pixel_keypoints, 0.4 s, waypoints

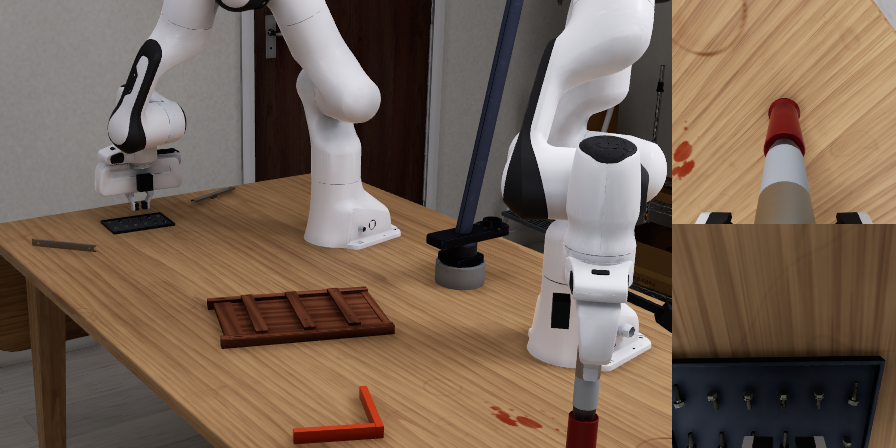R -456 -46 2493, -1 95 31, 88 -14 46, 11. L 328 174 1382, -1 95 31, -19 30 -94, 55. Camera 774, 2 -95 -31

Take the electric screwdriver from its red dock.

R302395500 L757570500751708514750691487
